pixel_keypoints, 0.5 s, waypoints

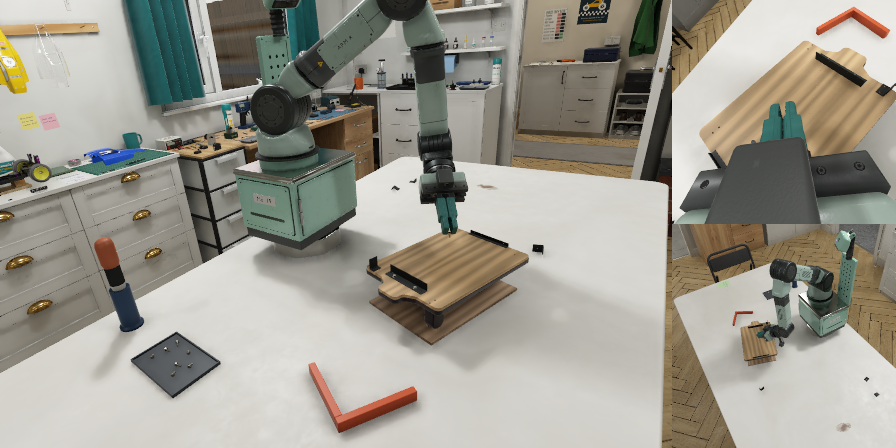R 233 5 837, 1 86 -52, -100 5 6, 6. Camera 517, -8 -91 -41

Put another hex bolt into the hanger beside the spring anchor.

R590433417611516461602519454
